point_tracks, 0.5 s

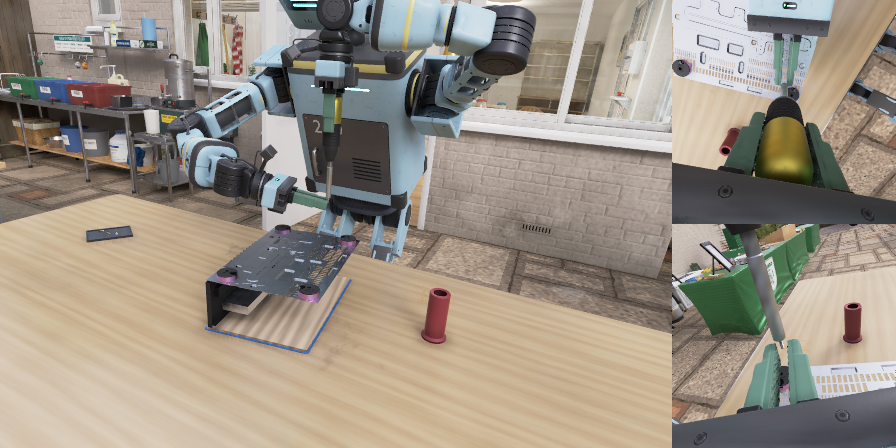R -29 -46 925, 96 26 -3, -12 34 -93, 9. L -8 -201 867, -6 94 34, 27 -32 91, 36. Base. Camera 480, 5 -94 -35
0: (268.4, 187.5, 0.929)
1: (322.5, 200.0, 0.939)
2: (320.4, 204.0, 0.912)
10: (334.4, 61.0, 0.826)
11: (334.9, 122.6, 0.893)
12: (327.1, 125.5, 0.842)
base: (0.000, 0.000, 0.000)

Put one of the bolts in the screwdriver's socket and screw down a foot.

0: (254.5, 175.0, 0.925)
1: (305.6, 197.4, 0.944)
2: (303.0, 201.3, 0.916)
10: (349.9, 74.3, 0.848)
11: (347.2, 134.5, 0.898)
12: (344.7, 135.8, 0.880)
